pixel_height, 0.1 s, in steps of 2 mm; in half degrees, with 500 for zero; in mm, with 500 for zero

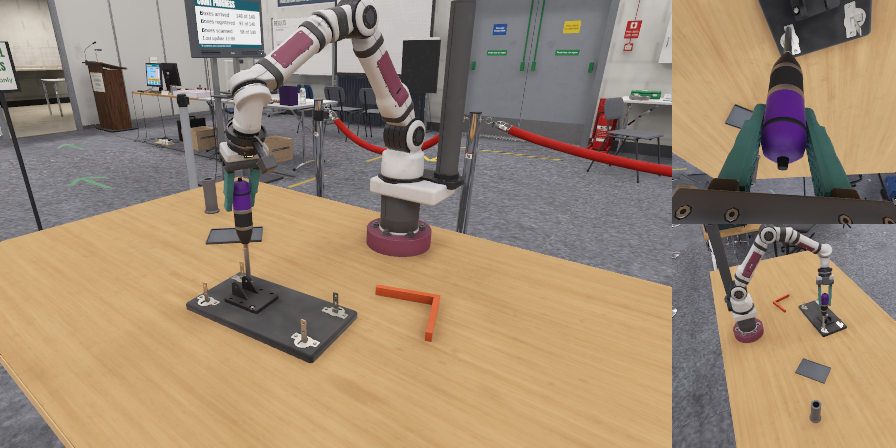R -196 279 804, -22 91 34, -84 0 -55, 36. Camera 1232, 0 38 93, 100 0 0

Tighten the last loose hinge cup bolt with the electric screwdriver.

R239203475501500500490
